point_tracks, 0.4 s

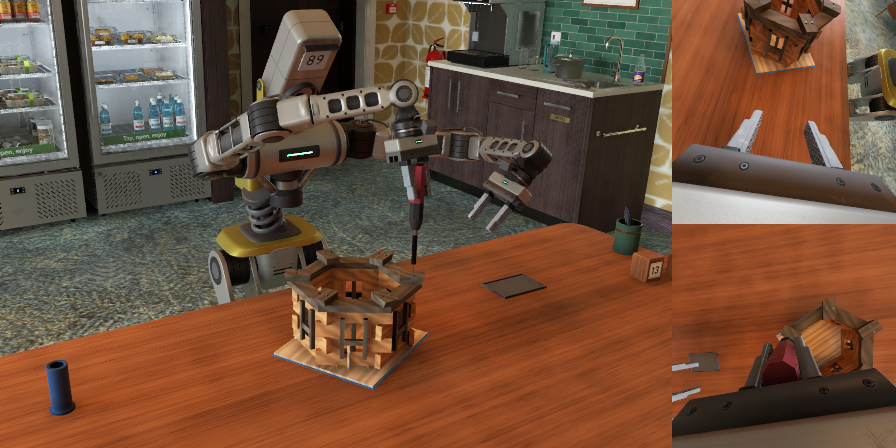R 177 -67 1533, 17 98 10, -79 20 -58, 30. L 363 -8 1787, -63 78 2, -48 -41 77, 60. Base. Camera 827, 1 -94 -34
0: (409.0, 135.4, 1.520)
1: (426.6, 189.4, 1.547)
2: (409.7, 193.5, 1.518)
10: (512.3, 182.3, 1.785)
11: (471.5, 213.5, 1.818)
12: (492.0, 226.6, 1.756)
base: (0.000, 0.000, 0.000)

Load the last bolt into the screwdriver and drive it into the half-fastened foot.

0: (409.7, 135.0, 1.523)
1: (421.0, 190.5, 1.538)
2: (413.4, 191.8, 1.529)
10: (512.2, 182.2, 1.785)
11: (471.4, 213.4, 1.818)
12: (492.0, 226.5, 1.756)
